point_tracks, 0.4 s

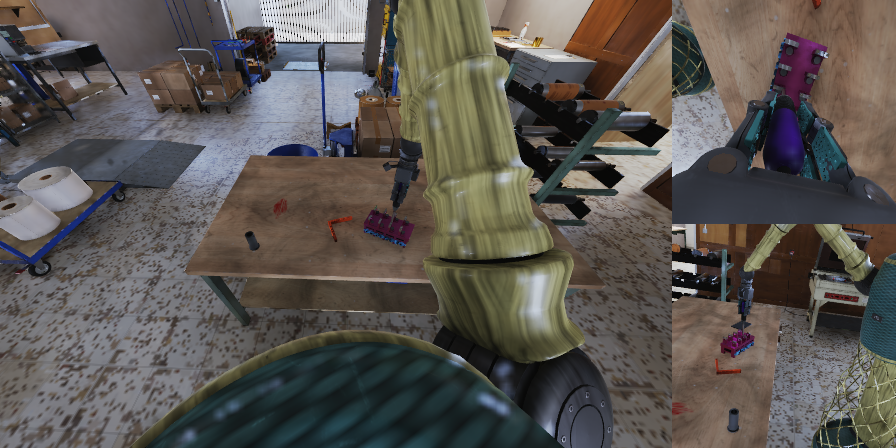R 258 -118 919, -1 68 73, 47 -64 61, 29. Base. Head -27 47. Camera 1618, 0 -68 -73
0: (404.8, 169.1, 0.831)
1: (396.0, 197.6, 0.904)
2: (399.6, 190.8, 0.934)
base: (0.000, 0.000, 0.000)
head: (-0.471, 0.819)

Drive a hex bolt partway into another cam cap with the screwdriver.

0: (406.8, 168.8, 0.817)
1: (398.3, 196.8, 0.894)
2: (400.8, 192.0, 0.915)
